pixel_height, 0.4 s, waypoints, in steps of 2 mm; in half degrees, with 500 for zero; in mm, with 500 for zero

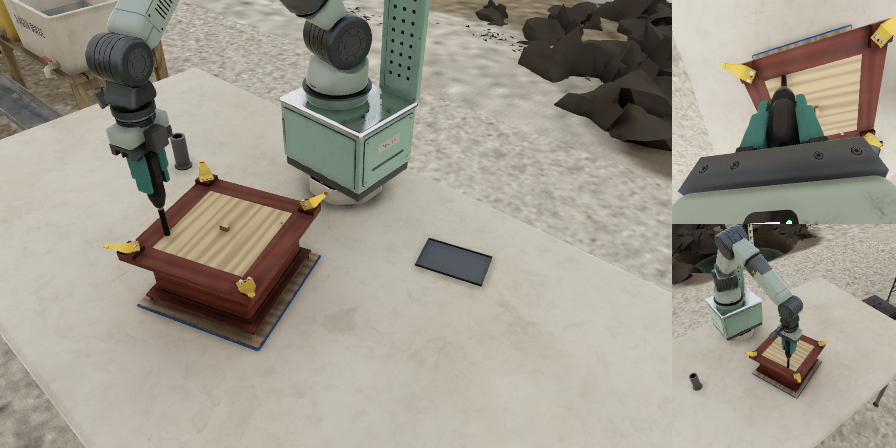R -325 553 782, 0 100 0, 47 0 88, 32. Camera 1583, 0 64 77, 100 0 0

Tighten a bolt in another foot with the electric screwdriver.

R151174520500500500468
